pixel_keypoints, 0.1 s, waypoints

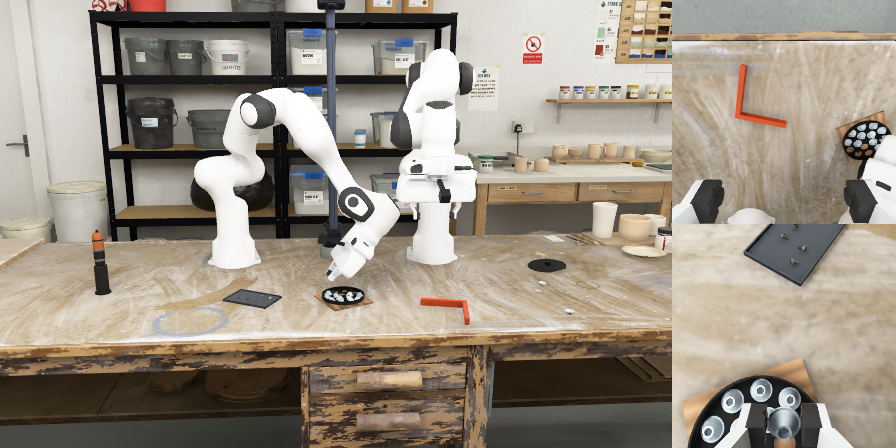R -14 150 1673, -65 75 8, -15 -24 96, 22. L 257 -25 1462, 0 97 24, -100 2 -6, 80. Camera 618, 0 -97 -24

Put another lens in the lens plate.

R530533506505581507503575502 L599416500
